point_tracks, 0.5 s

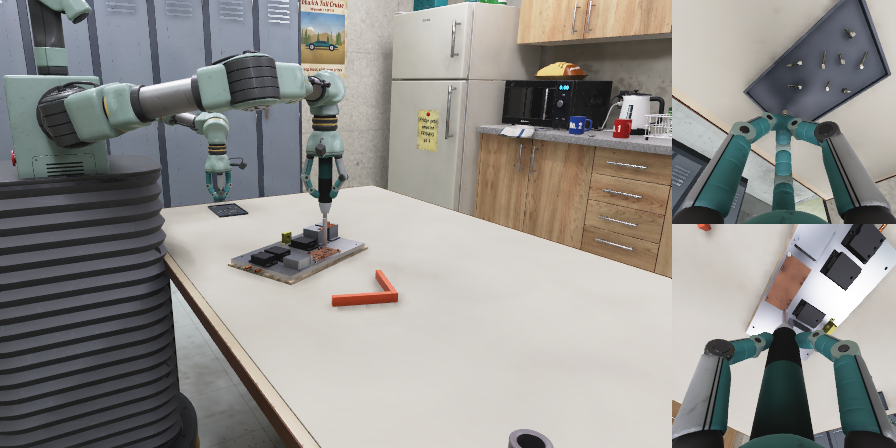R -26 -78 1226, 0 96 29, -82 -17 55, 27, tips 0 -22 146, 19 12 146, -17 10 146. L -397 -91 1727, -1 96 27, 31 26 -91, 0, tips 0 4 145, 4 -1 145, -5 -4 146. Base. Camera 421, 1 -96 -27
0: (324.0, 141.3, 1.191)
1: (332.1, 192.0, 1.213)
2: (316.7, 189.5, 1.239)
3: (0.000, -0.022, 0.146)
4: (0.019, 0.012, 0.146)
5: (-0.017, 0.010, 0.146)
10: (217.2, 161.6, 1.695)
11: (219.5, 197.0, 1.718)
12: (218.9, 195.8, 1.737)
13: (0.000, 0.004, 0.145)
14: (0.004, -0.001, 0.145)
15: (-0.005, -0.004, 0.146)
base: (0.000, 0.000, 0.000)

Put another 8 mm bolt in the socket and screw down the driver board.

0: (324.0, 143.1, 1.193)
1: (329.6, 193.3, 1.219)
2: (319.1, 191.6, 1.236)
3: (0.000, 0.008, 0.128)
4: (-0.016, -0.012, 0.115)
5: (0.017, -0.010, 0.119)
10: (217.2, 161.5, 1.695)
11: (220.3, 198.4, 1.697)
12: (218.3, 194.3, 1.758)
13: (0.000, -0.024, 0.123)
14: (-0.030, 0.017, 0.110)
15: (0.030, 0.017, 0.110)
